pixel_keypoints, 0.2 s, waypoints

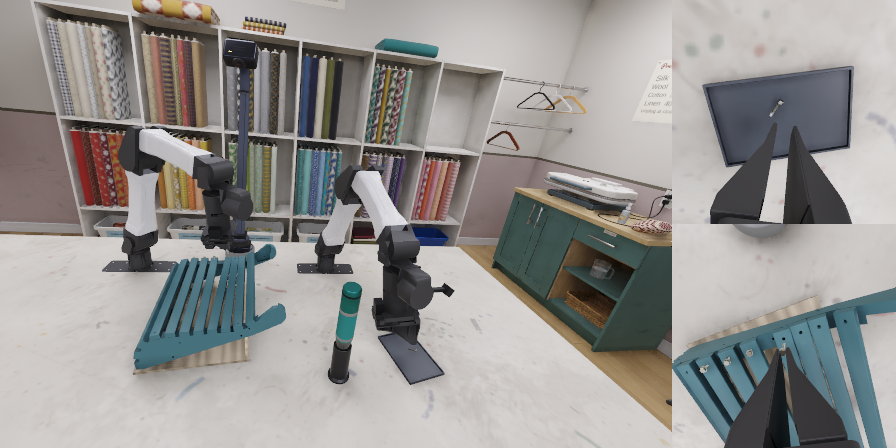R -316 65 877, -7 86 50, 99 2 11, 6. L 186 277 731, 5 95 31, 7 31 -95, 14. Camera 556, 11 -92 -37

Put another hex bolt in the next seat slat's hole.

R387483503388536505394537504 L577604500578677496573660505
